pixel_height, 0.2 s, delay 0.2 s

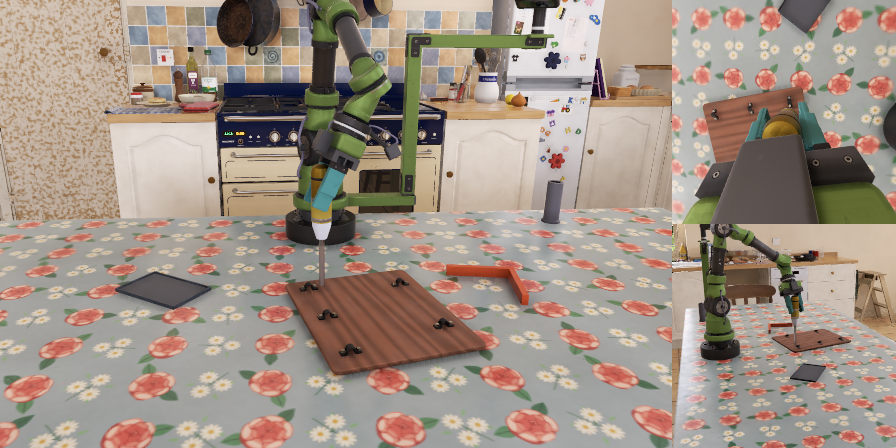R -31 254 924, -41 90 -17, -31 4 95, 41. Camera 433, 0 31 95, 100 -1 0

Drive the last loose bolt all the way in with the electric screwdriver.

R314193191500500500460
